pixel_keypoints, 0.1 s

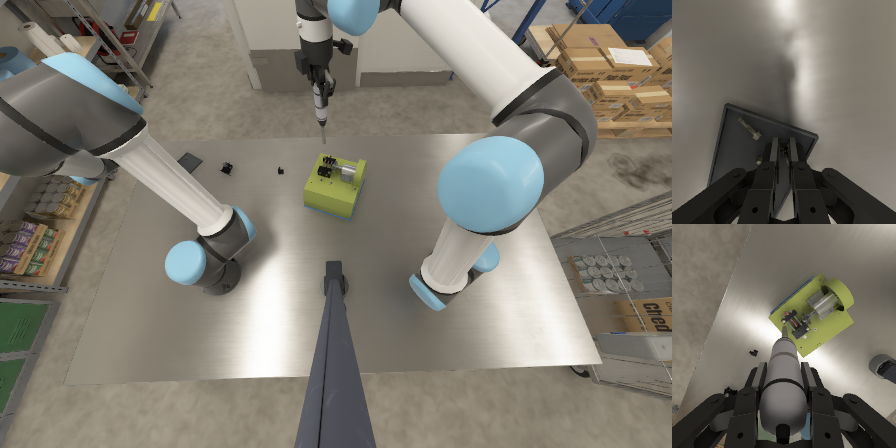R -44 -368 638, 0 39 92, 53 78 -34, 34. L -733 -232 977, 3 39 92, -98 -15 9, 8. Camera 840, 0 -39 -92

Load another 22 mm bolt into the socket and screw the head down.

R480235498480299496488313501 L310391500330419499334419500
